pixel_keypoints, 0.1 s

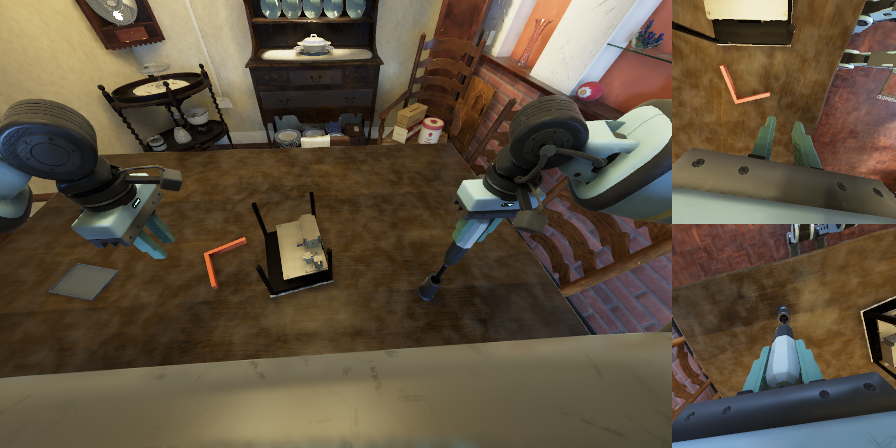R 261 22 440, 0 65 76, -100 5 -4, 33. L -321 39 414, 0 64 76, 6 76 -64, 24. Base. Camera 632, 0 -64 -77

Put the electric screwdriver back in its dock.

R661453532638520525617521526 L277459500
